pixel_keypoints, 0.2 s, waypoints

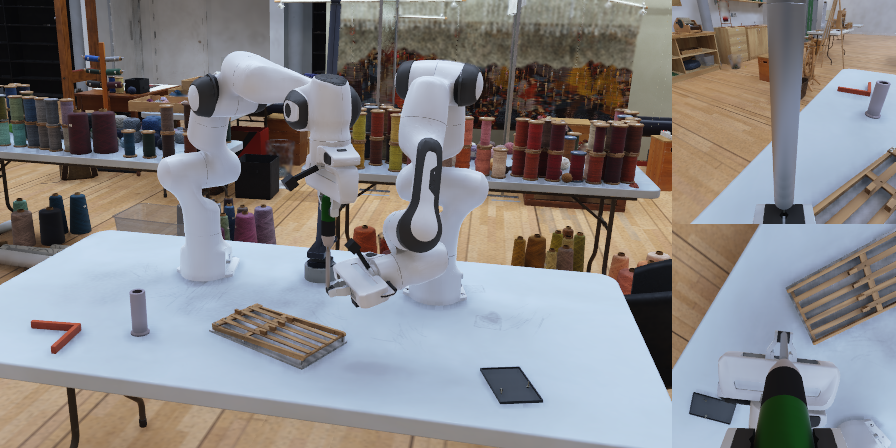R -15 -35 1531, -2 96 29, -42 -27 86, 32. L -9 152 1592, -94 26 -24, -31 -29 90, 2. Camera 808, 2 -95 -30

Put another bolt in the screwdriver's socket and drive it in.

R493395500494477509490474491 L543576500493593504498602496
